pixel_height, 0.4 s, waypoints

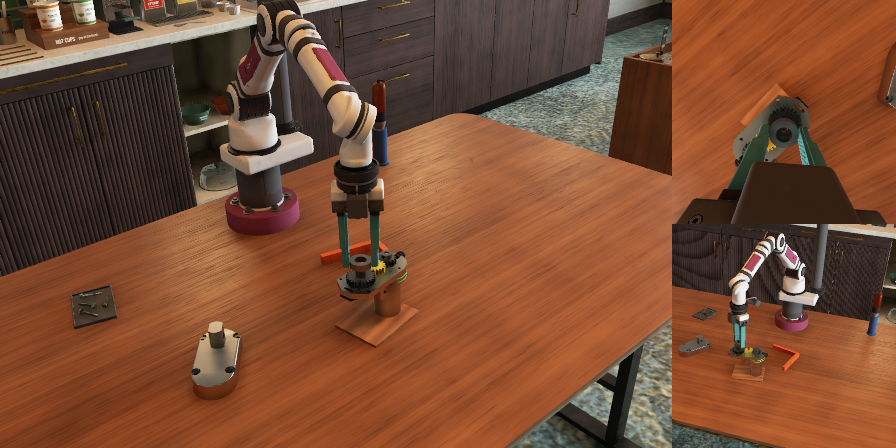R 8 586 929, 0 100 1, -100 0 3, 36. Camera 737, -3 49 87, 100 5 0

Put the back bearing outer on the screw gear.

R360261144500500500490
